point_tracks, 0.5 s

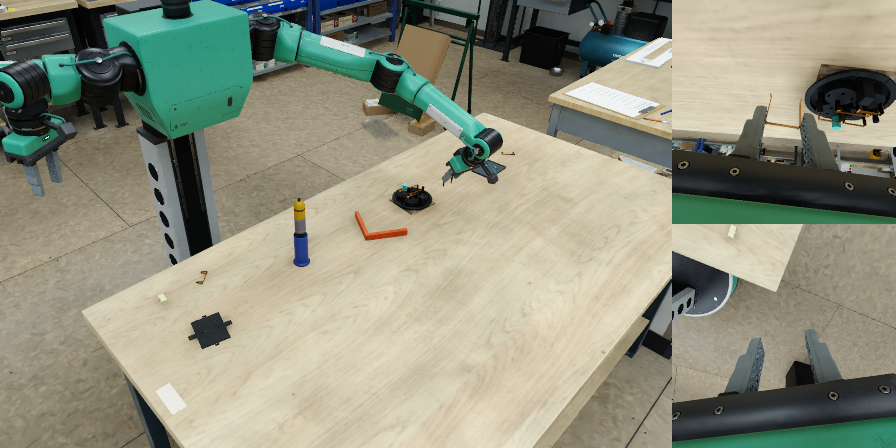R -581 -82 1049, -11 80 60, -24 56 -79, 42. L 370 -153 1678, -29 37 88, -86 30 -42, 35. Base. Camera 960, 0 -81 -59
0: (31.9, 128.1, 0.977)
1: (56.5, 174.5, 1.073)
2: (35.5, 190.0, 1.024)
10: (469.4, 157.5, 1.573)
11: (443.3, 177.8, 1.667)
12: (456.5, 173.3, 1.690)
base: (0.000, 0.000, 0.000)

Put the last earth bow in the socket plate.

0: (31.8, 128.1, 0.977)
1: (56.5, 174.4, 1.074)
2: (35.5, 190.0, 1.024)
10: (456.8, 155.7, 1.573)
11: (433.2, 178.5, 1.664)
12: (443.9, 175.0, 1.684)
